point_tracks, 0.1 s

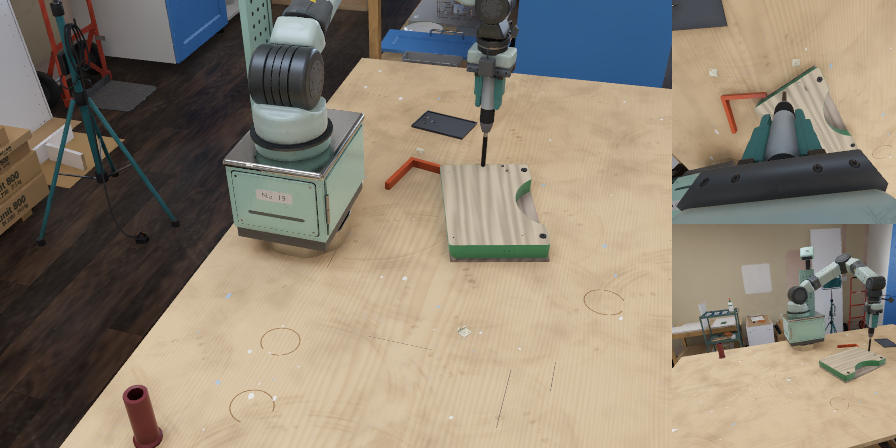R 338 -272 1687, 5 81 58, 90 22 -38, 31. Camera 1749, -5 -81 -58
0: (491.5, 48.8, 1.617)
1: (476.4, 98.2, 1.697)
2: (499.0, 101.8, 1.677)

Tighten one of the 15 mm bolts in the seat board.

0: (491.4, 49.9, 1.617)
1: (483.1, 100.3, 1.691)
2: (491.9, 101.7, 1.684)
